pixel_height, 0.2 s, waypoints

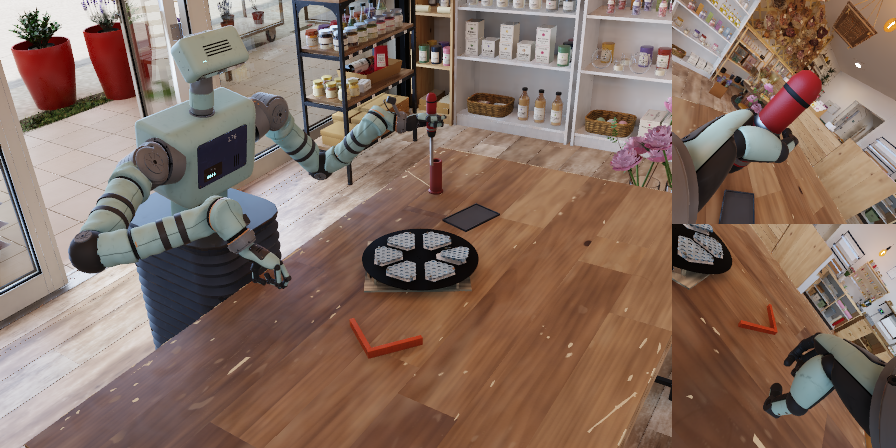R -204 859 1289, 0 100 0, 90 0 -45, 18, tips 14 18 91, 14 60 92, 5 36 62. L 264 729 1890, 67 3 -74, -74 -8 -67, 0, tips 29 -53 87, 16 -30 59, 4 -29 58. Base. Camera 1007, -3 48 88, 100 7 0

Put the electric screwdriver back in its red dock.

R271287148500500500501t500500500i500500500m500500500 L446116281501488501500t499498499i502490488m501490489
